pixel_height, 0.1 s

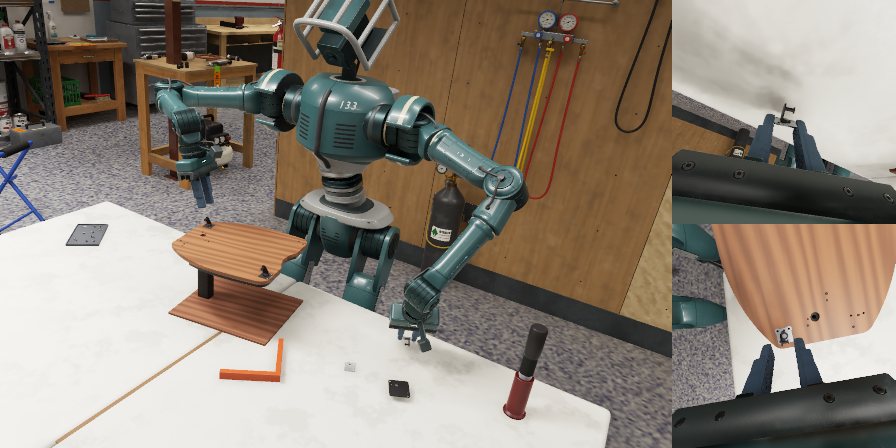R -292 555 1299, 24 97 -9, -36 0 -93, 26. L 254 777 1089, 4 87 49, -100 0 7, 24. Base. Camera 808, 4 41 91, 100 -10 0

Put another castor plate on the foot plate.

R204200253 L407328048500500500489
